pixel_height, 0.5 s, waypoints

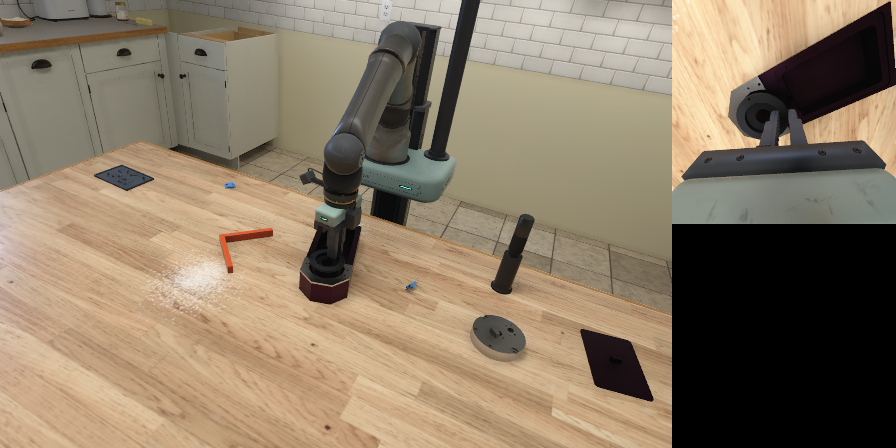R 42 536 749, 0 100 1, 53 -1 85, 13. Base. Camera 617, 4 53 85, 100 -8 0

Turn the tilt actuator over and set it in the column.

R334251075500500500488 B500501500
